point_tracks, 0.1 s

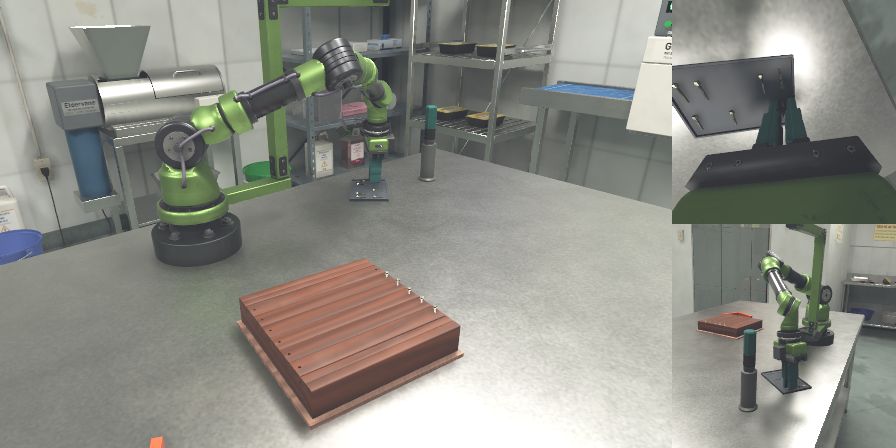R 103 -126 1278, 1 85 53, -6 -53 85, 11. Camera 432, -2 -91 -41
0: (375.3, 133.0, 1.215)
1: (374.5, 178.2, 1.265)
2: (373.0, 173.1, 1.291)

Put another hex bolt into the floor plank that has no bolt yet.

0: (375.3, 133.8, 1.215)
1: (374.5, 178.9, 1.266)
2: (373.0, 173.8, 1.292)
